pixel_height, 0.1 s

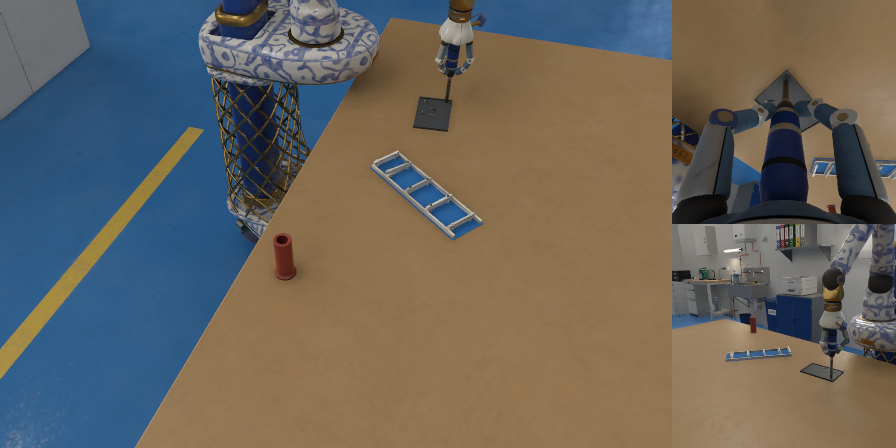R 305 936 1542, -4 100 1, 10 1 -99, 20, tips 0 -18 145, 19 11 145, -13 8 145. Base. Camera 1056, -1 71 71, 100 1 0

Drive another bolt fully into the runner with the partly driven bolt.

R449067121500500500498t500528483i467477474m532480471 B500500500
